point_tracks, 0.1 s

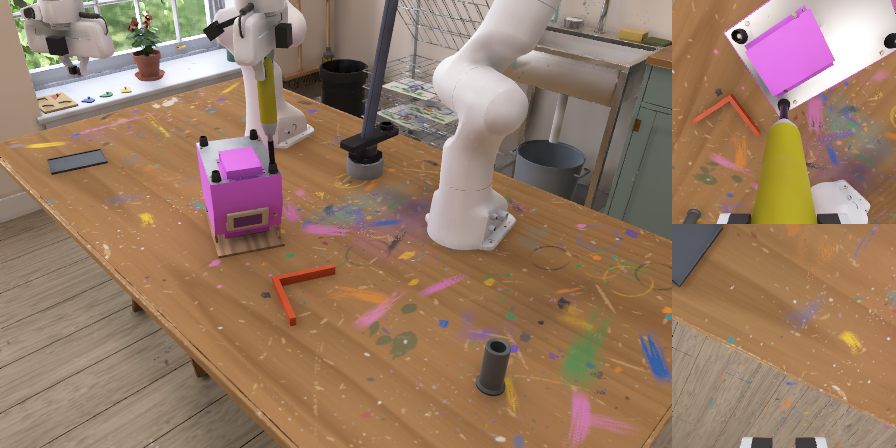R -585 -350 1301, 0 85 53, 96 15 -25, 12. L -133 -288 1073, 1 84 54, 21 -53 82, 33. Camera 735, 0 -84 -54
0: (62.4, 12.8, 1.237)
1: (70.0, 67.5, 1.305)
2: (81.9, 68.7, 1.297)
10: (258.4, 0.4, 1.009)
11: (268.1, 63.8, 1.095)
12: (259.1, 72.6, 1.051)

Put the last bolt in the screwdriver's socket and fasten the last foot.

0: (62.4, 12.7, 1.237)
1: (69.9, 67.4, 1.305)
2: (81.8, 68.6, 1.297)
10: (258.5, -0.7, 1.007)
11: (265.3, 65.6, 1.080)
12: (261.9, 68.9, 1.063)
